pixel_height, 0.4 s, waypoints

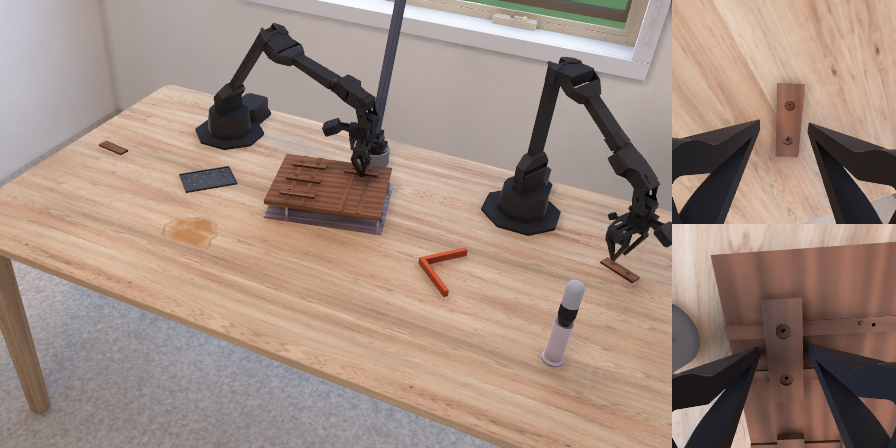R 115 1014 1656, 2 100 0, -19 0 -98, 45. L 746 1034 1331, 0 100 1, 82 0 58, 43. Camera 1085, 2 59 81, 100 -4 0

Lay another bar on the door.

R361163086500502500499 L620259034500499500499
